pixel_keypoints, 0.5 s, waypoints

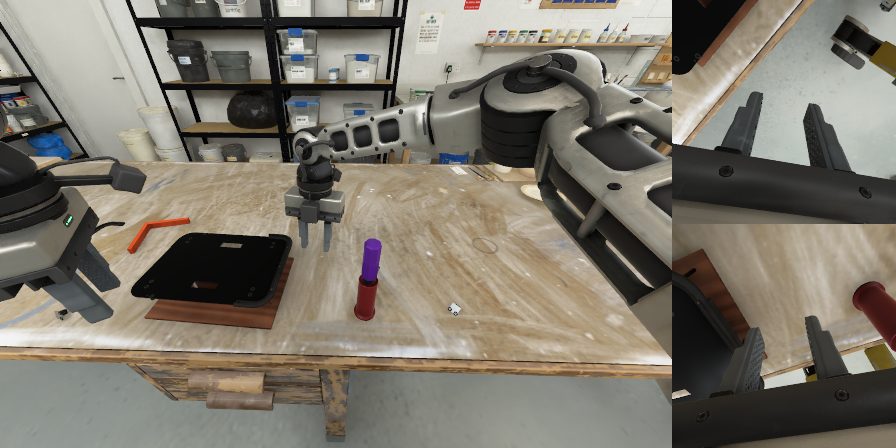R -45 43 507, -4 86 51, 98 14 -16, 39. L -289 89 285, -1 80 60, 48 53 -70, 39. Base. Head -11 37. Camera 475, 0 -80 -60

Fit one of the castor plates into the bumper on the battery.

R555486705528542656550556643 L189487500 B500500500
